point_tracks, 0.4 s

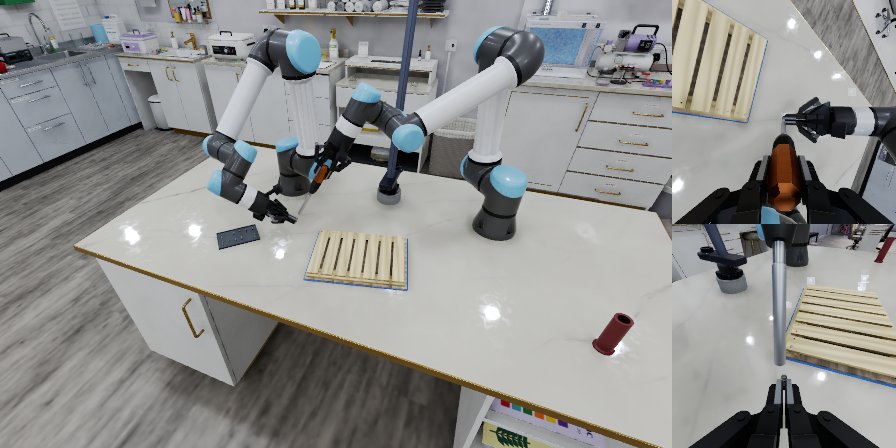R -164 -20 1233, 80 41 43, 13 59 -80, 2. L -41 -175 1141, -48 74 47, -87 -33 -37, 29. Camera 805, -3 -80 -60
0: (259.0, 202.5, 1.181)
1: (289.0, 215.6, 1.242)
2: (289.2, 219.1, 1.225)
10: (340.3, 138.8, 1.084)
11: (315.9, 167.0, 1.132)
12: (329.0, 172.6, 1.150)

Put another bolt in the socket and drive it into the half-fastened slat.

0: (258.1, 203.5, 1.189)
1: (290.3, 213.3, 1.241)
2: (290.3, 216.5, 1.225)
10: (340.4, 138.6, 1.084)
11: (318.6, 167.9, 1.135)
12: (326.6, 171.4, 1.146)
